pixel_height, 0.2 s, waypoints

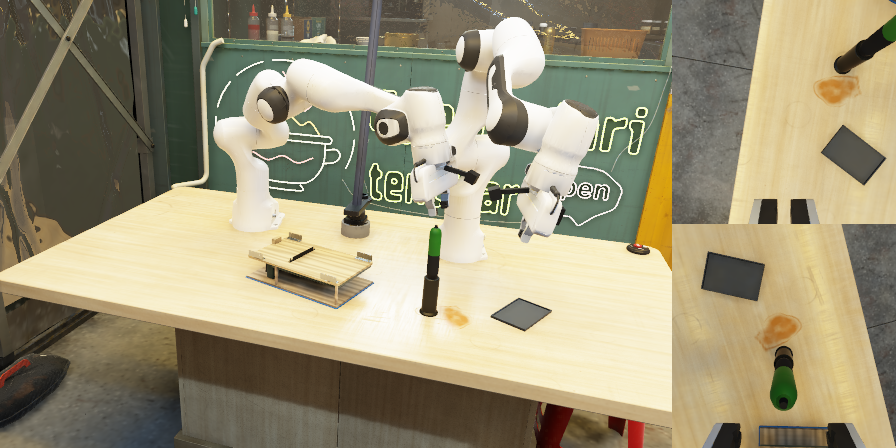R 263 429 1315, 21 97 -13, -54 0 -84, 56. L 416 427 1140, -25 97 3, 13 0 99, 8. Camera 717, 1 34 94, 100 -3 0

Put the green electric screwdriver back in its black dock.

done
